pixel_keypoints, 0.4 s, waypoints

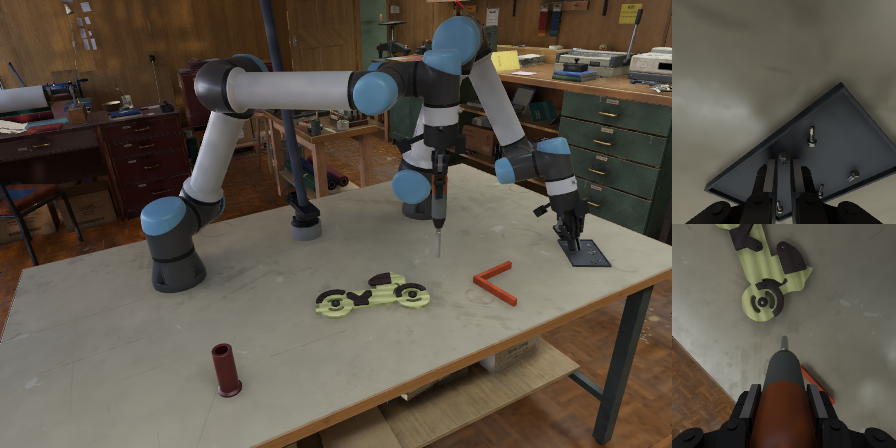R 240 -87 1061, 8 90 43, 21 -43 88, 35. L 670 53 1287, 28 95 14, 80 -31 52, 10. Camera 1445, -7 -90 -44

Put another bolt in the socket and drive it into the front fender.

R603366500602444514602440486 L726466500737525498733528502
